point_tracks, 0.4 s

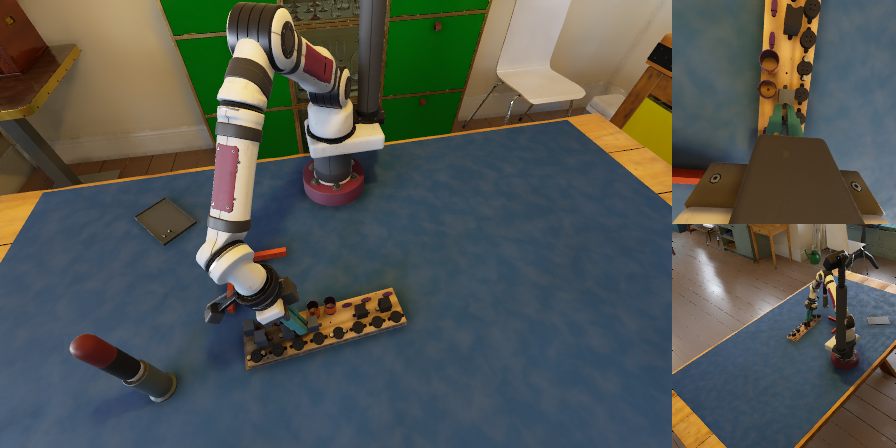R -68 191 589, 32 61 73, 27 68 -68, 6. Camera 614, -3 -64 -77
0: (269.1, 296.3, 0.502)
1: (297.9, 317.9, 0.598)
2: (300.5, 330.2, 0.581)

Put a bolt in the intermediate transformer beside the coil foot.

0: (270.2, 296.8, 0.506)
1: (299.0, 319.4, 0.600)
2: (301.0, 329.1, 0.586)
